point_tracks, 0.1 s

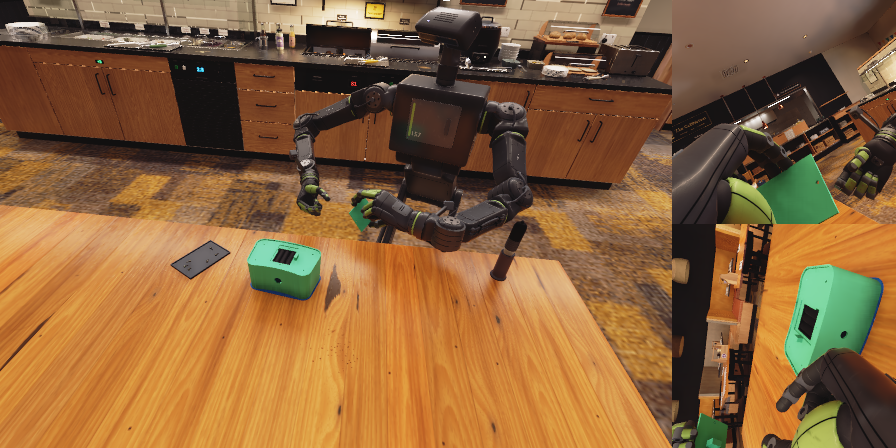R -41 -61 1042, 65 28 -71, -61 75 -26, 12, tips 15 27 124, 16 66 126, 7 44 74, -10 40 66, -21 39 59. L 76 -29 910, -64 20 74, 55 79 26, 56, tips 15 -11 125, 23 -81 126, 7 -82 125, -10 -41 59, -21 -41 54. Base. Camera 748, 5 -80 -59
0: (298.0, 193.8, 1.128)
1: (324.5, 198.6, 1.047)
2: (317.8, 206.6, 1.038)
3: (0.015, 0.027, 0.124)
4: (0.016, 0.066, 0.126)
5: (0.007, 0.044, 0.074)
6: (-0.010, 0.040, 0.066)
7: (-0.021, 0.039, 0.059)
10: (400.1, 200.0, 0.820)
11: (371.9, 223.3, 0.919)
12: (356.3, 199.7, 0.900)
13: (0.015, -0.011, 0.125)
14: (0.023, -0.081, 0.126)
15: (0.007, -0.082, 0.125)
16: (-0.010, -0.041, 0.059)
17: (-0.021, -0.041, 0.054)
base: (0.000, 0.000, 0.000)

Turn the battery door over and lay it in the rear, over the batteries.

0: (303.4, 195.6, 1.116)
1: (330.0, 199.5, 1.033)
2: (323.2, 207.9, 1.025)
3: (0.015, 0.027, 0.125)
4: (0.015, 0.066, 0.126)
7: (-0.021, 0.040, 0.059)
10: (390.0, 205.0, 0.841)
11: (360.9, 218.6, 0.944)
12: (349.3, 200.6, 0.920)
13: (0.015, -0.016, 0.124)
14: (0.024, -0.078, 0.125)
15: (0.007, -0.080, 0.125)
16: (-0.010, -0.042, 0.059)
17: (-0.021, -0.041, 0.053)
